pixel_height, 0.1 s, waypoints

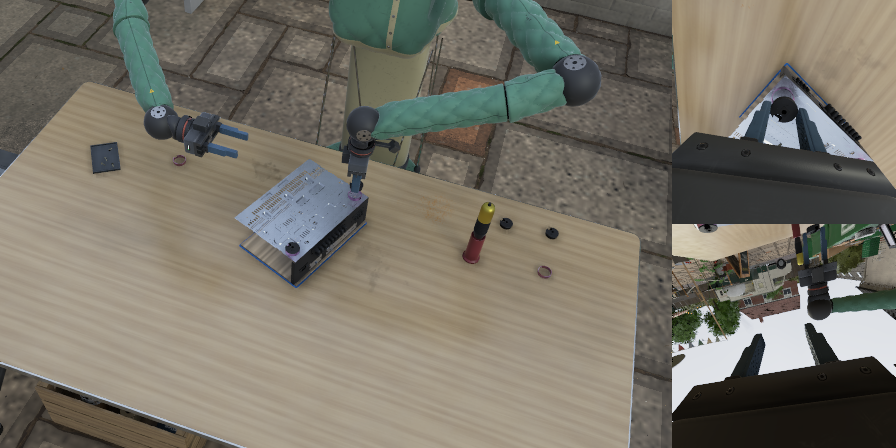R -152 1253 1283, 95 0 -32, 32 0 95, 56. L 156 1389 1303, 0 100 0, -16 0 -99, 36. Base. Camera 1554, 6 77 64, 100 -7 0

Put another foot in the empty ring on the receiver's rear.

R237144301 L355183157498500492494 B500500500
